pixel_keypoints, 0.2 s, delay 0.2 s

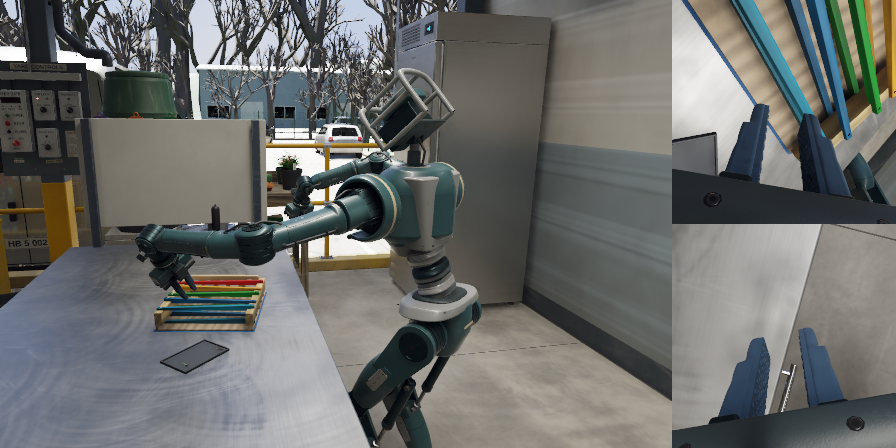R -168 25 1978, -24 83 50, 77 -15 62, 24. L -416 188 1375, 25 72 65, 56 -65 51, 24. Base. Camera 1387, 1 -97 -22

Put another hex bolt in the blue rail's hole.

R464470500 L332561490362597485349611492 B500500500
